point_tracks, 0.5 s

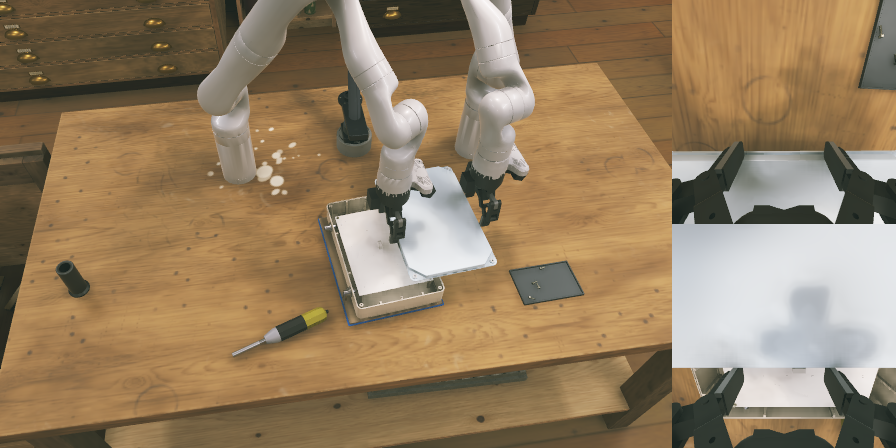R 122 -1 1298, -1 61 79, 23 77 -59, 85. L 336 -40 1326, 2 61 79, 23 77 -60, 85. Camera 1131, 0 -61 -79
0: (392.1, 188.5, 1.203)
1: (381.2, 205.4, 1.329)
2: (394.0, 240.3, 1.267)
10: (486.3, 171.6, 1.231)
11: (484.8, 223.1, 1.294)
12: (468.0, 189.9, 1.357)

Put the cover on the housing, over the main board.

0: (357.4, 199.9, 1.178)
1: (350.3, 216.3, 1.304)
2: (362.1, 252.2, 1.241)
10: (448.6, 184.1, 1.208)
11: (448.6, 236.0, 1.271)
12: (432.9, 201.7, 1.334)
